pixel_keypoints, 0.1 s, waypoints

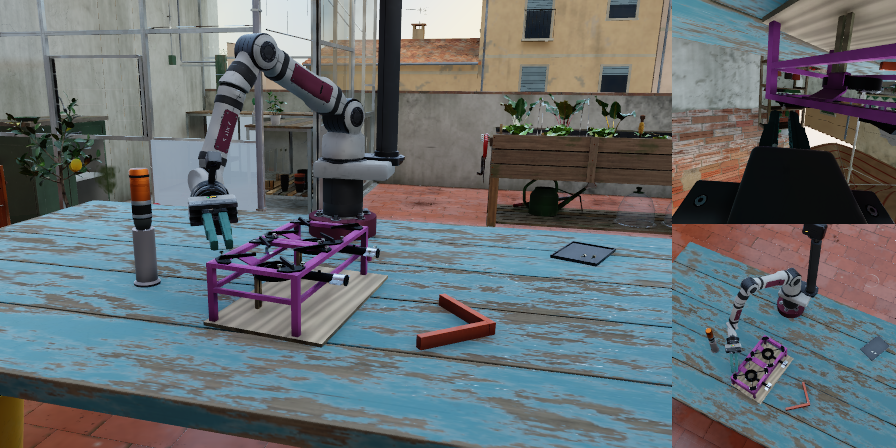R -179 28 887, 29 44 -85, 95 -8 29, 11. Camera 364, 1 -97 -24

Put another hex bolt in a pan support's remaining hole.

R403441510414492521436489528
